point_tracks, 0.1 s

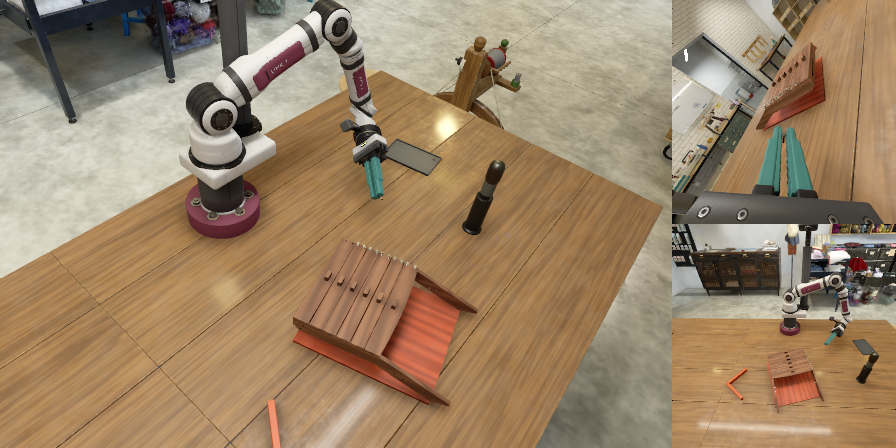R 95 -74 1099, 11 89 -45, -68 39 62, 6. Camera 829, 8 -69 -72
0: (368.8, 148.8, 1.152)
1: (380.1, 188.8, 1.090)
2: (371.9, 193.7, 1.107)

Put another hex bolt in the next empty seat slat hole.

0: (359.7, 157.2, 1.127)
1: (376.2, 196.9, 1.066)
2: (368.2, 200.7, 1.072)
